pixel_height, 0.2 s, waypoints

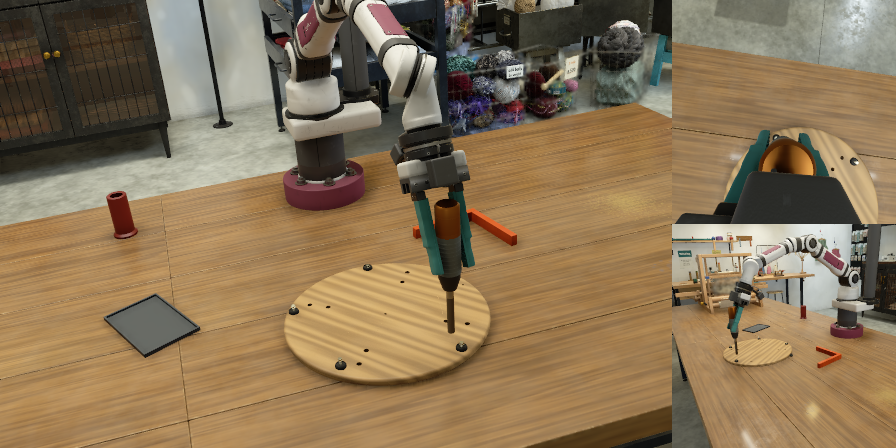R 101 481 825, 12 91 -39, -95 -1 -31, 33. Camera 634, -5 45 89, 99 10 0

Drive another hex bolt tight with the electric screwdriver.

R458261151498500502467
